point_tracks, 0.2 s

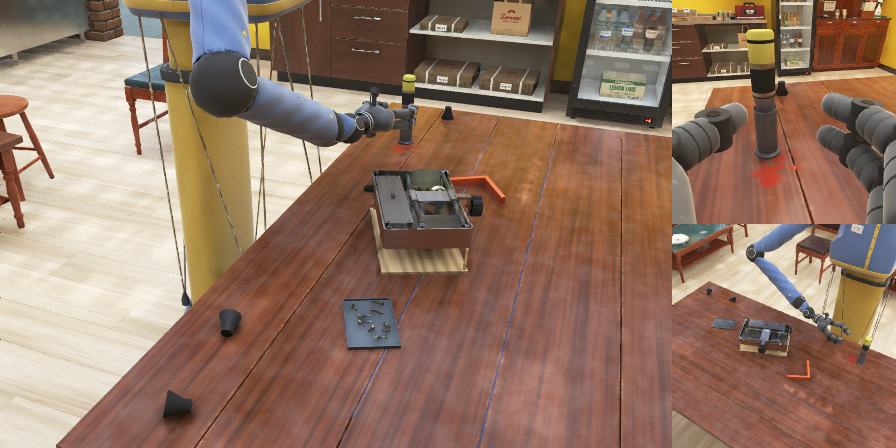R 170 -322 1835, 52 -32 79, 84 32 -43, 61, tips 0 -42 177, 15 41 178, -15 41 178. Base. Camera 757, 1 -87 -48
0: (375.2, 116.7, 1.741)
1: (382.9, 105.3, 1.853)
2: (408.2, 112.3, 1.818)
3: (0.000, -0.042, 0.177)
4: (0.015, 0.041, 0.178)
5: (-0.015, 0.041, 0.178)
base: (0.000, 0.000, 0.000)

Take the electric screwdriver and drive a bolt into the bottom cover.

0: (375.8, 116.4, 1.780)
1: (383.6, 103.3, 1.890)
2: (408.4, 109.1, 1.854)
4: (0.015, 0.040, 0.178)
